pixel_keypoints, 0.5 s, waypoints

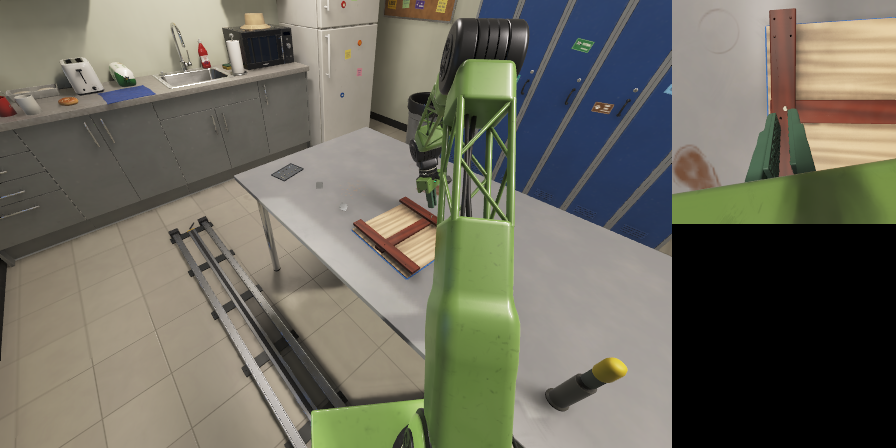R 384 -66 1070, 27 85 44, -65 50 -56, 12. Base. Head -5 42. Camera 748, 0 -74 -67

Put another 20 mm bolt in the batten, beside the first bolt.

R591432501597471501593476501 B557540532 E501500
